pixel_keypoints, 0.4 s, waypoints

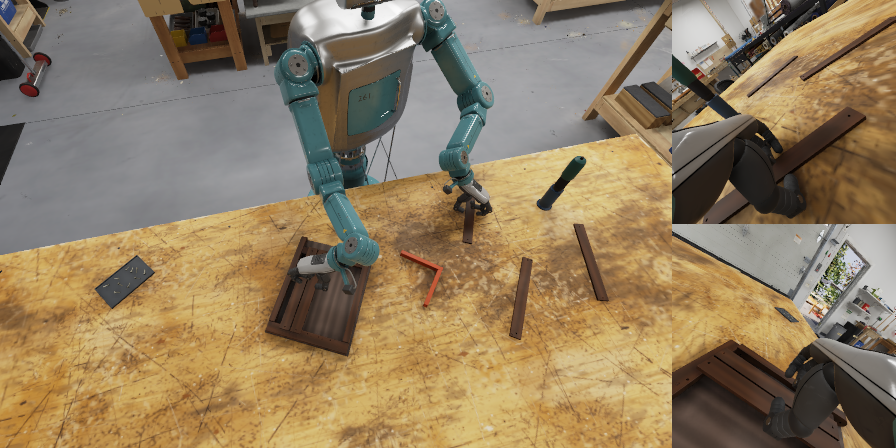R -77 170 951, -17 67 73, -96 -29 5, 21, tips 16 22 106, 17 72 108, 7 44 74. L 449 -34 1158, -1 66 75, -96 -21 17, 23, tips 17 -20 106, 17 -72 107, 6 -43 74. Base. Camera 961, -3 -54 -84

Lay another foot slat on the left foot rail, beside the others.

R476552500477592500465588500t500500500i500500500m500500500 L643444500627482499637486501t501495500i501505500m500500498 B500500500
